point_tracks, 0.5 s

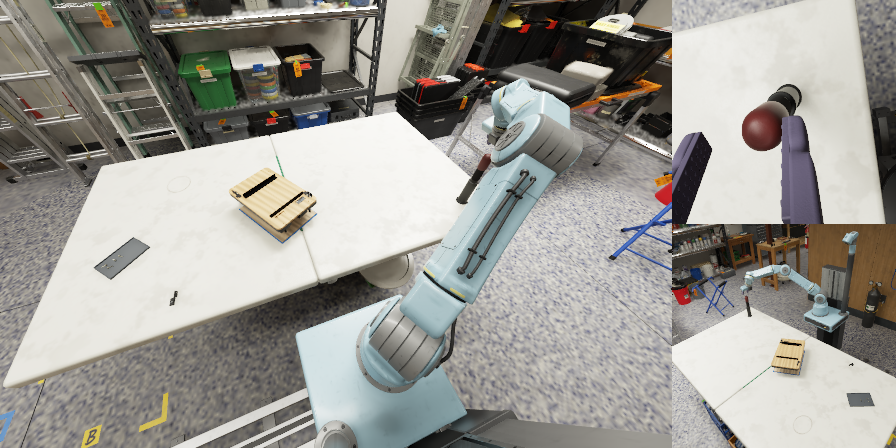R 565 -257 767, 44 42 79, 34 74 -58, 46. Base. Camera 713, 0 -62 -78
0: (506.1, 120.3, 0.671)
1: (493.0, 142.7, 0.786)
2: (507.8, 153.1, 0.748)
base: (0.000, 0.000, 0.000)

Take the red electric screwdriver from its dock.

0: (503.8, 124.3, 0.680)
1: (491.2, 145.8, 0.795)
2: (505.7, 156.3, 0.757)
